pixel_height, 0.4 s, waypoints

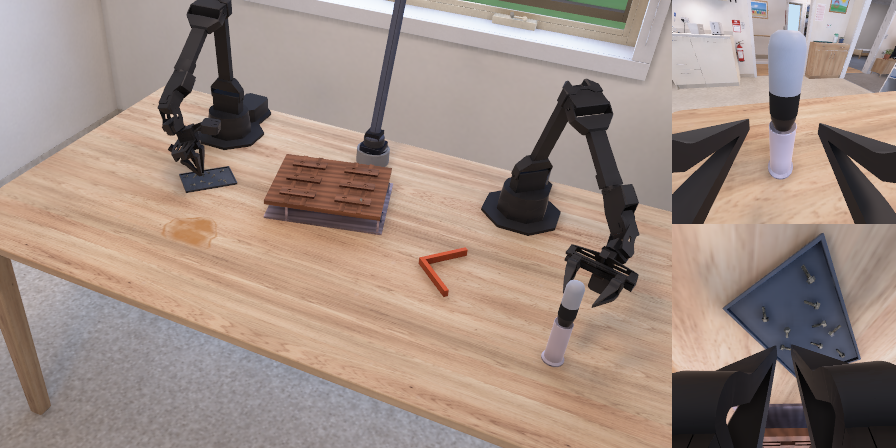R -337 1040 1658, 36 93 -6, 13 1 99, 13. L 545 942 1066, -63 29 -72, -76 1 65, 62. Camera 1085, 2 59 81, 100 -4 0

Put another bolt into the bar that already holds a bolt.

R199173030500503497500 L579295143501501500500
